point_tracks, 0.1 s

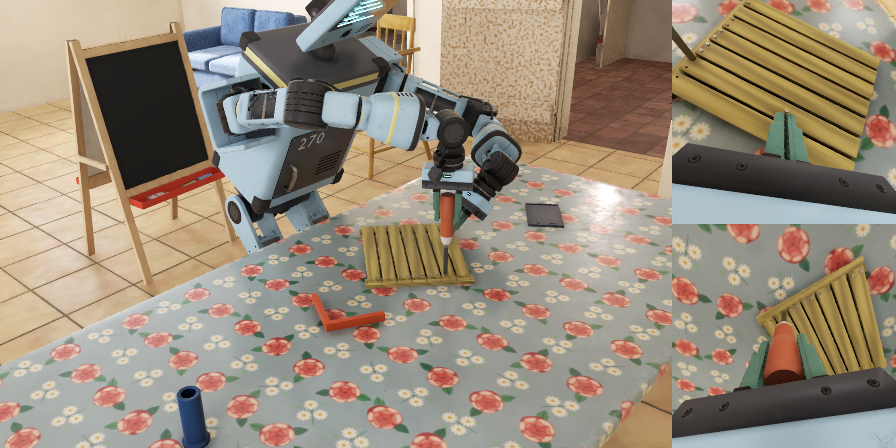R 255 -19 1516, 5 90 44, -96 -7 26, 34. L 293 18 1723, -63 77 11, -30 -37 88, 3. Base. Camera 810, -4 -90 -43
0: (447.6, 165.6, 1.464)
1: (458.1, 215.4, 1.509)
2: (434.4, 213.8, 1.523)
10: (477.2, 194.0, 1.709)
11: (445.4, 228.1, 1.733)
12: (449.3, 231.4, 1.713)
base: (0.000, 0.000, 0.000)

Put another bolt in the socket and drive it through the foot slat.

0: (447.5, 167.6, 1.466)
1: (450.4, 216.8, 1.515)
2: (441.7, 216.2, 1.521)
10: (471.6, 200.0, 1.701)
11: (437.9, 232.7, 1.721)
12: (442.5, 236.6, 1.700)
